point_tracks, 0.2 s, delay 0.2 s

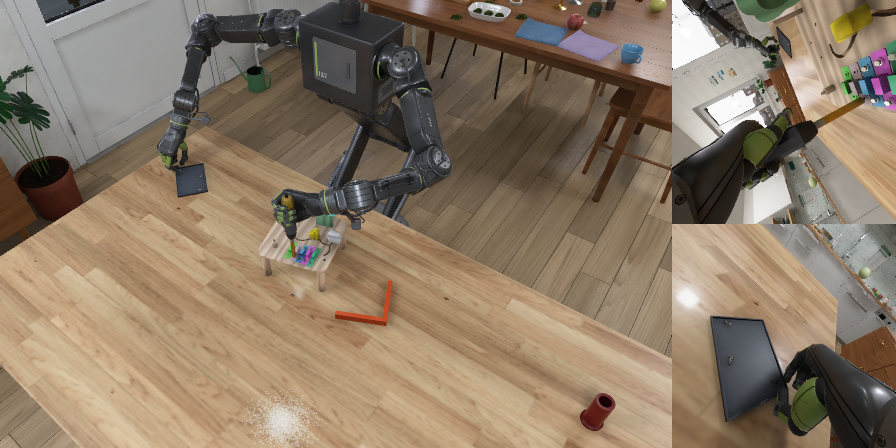R -528 -191 1768, 2 70 71, -52 62 -59, 1, tips 17 36 107, 18 59 108, 6 43 74, -10 40 66, -21 39 59. L -152 14 1242, -74 64 -20, 60 51 -62, 0, tips 65 -96 79, 21 -31 73, 5 -28 61, -11 -27 56, -27 -35 65. Base. Camera 1890, -2 -70 -71
0: (169.9, 137.4, 1.682)
1: (180.6, 164.7, 1.774)
2: (176.3, 168.1, 1.762)
3: (0.017, 0.036, 0.107)
4: (0.018, 0.059, 0.108)
5: (0.006, 0.043, 0.074)
6: (-0.010, 0.040, 0.066)
7: (-0.021, 0.039, 0.059)
10: (309.1, 197.0, 1.266)
11: (273.1, 231.0, 1.236)
12: (268.6, 226.7, 1.248)
13: (0.065, -0.096, 0.079)
14: (0.021, -0.031, 0.073)
15: (0.005, -0.028, 0.061)
16: (-0.011, -0.027, 0.056)
17: (-0.027, -0.035, 0.065)
base: (0.000, 0.000, 0.000)

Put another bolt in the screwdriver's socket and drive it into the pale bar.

0: (169.9, 137.3, 1.683)
1: (180.6, 164.7, 1.774)
2: (176.4, 168.0, 1.762)
4: (0.018, 0.058, 0.108)
5: (0.006, 0.044, 0.074)
10: (309.2, 196.6, 1.264)
11: (273.2, 230.7, 1.234)
12: (268.7, 226.3, 1.247)
13: (0.064, -0.096, 0.080)
14: (0.021, -0.031, 0.070)
15: (0.005, -0.030, 0.060)
16: (-0.012, -0.028, 0.052)
17: (-0.027, -0.036, 0.063)
